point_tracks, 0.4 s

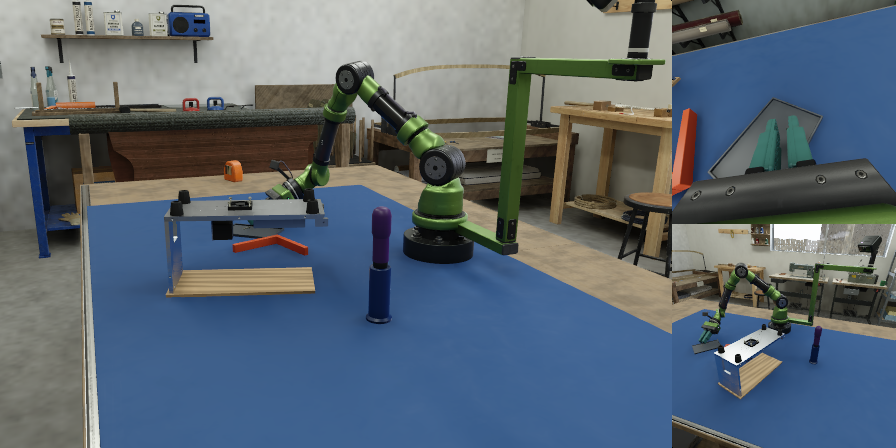R -231 -18 1665, -82 55 -17, -36 -26 90, 14. Camera 473, 1 -96 -27
0: (286.7, 192.8, 1.685)
1: (251.5, 218.1, 1.649)
2: (248.5, 215.0, 1.680)

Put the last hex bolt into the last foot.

0: (286.5, 194.3, 1.689)
1: (251.6, 219.7, 1.652)
2: (248.5, 216.6, 1.682)
